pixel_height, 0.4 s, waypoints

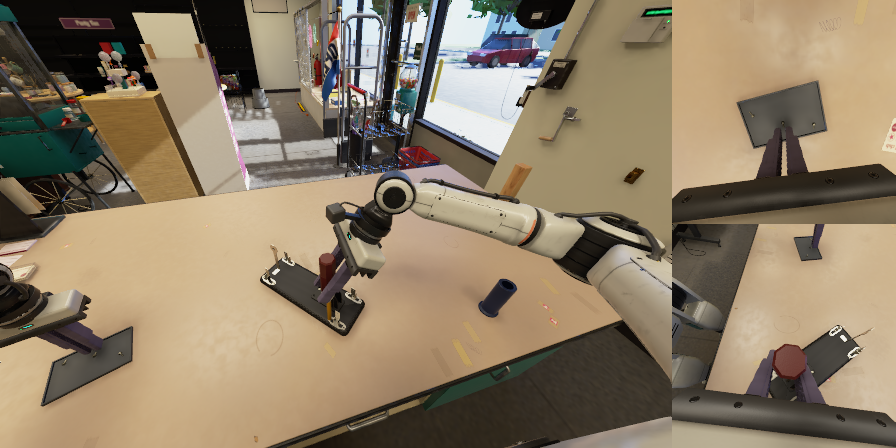R -28 419 283, -48 87 -14, -26 1 97, 30. L -566 546 219, -2 100 5, -89 1 -46, 8. Base. Head -14 40. Camera 572, 0 64 77, 100 0 0

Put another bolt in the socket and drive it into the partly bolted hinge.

R321286163501500500470 L092346017500500500501 B500500500
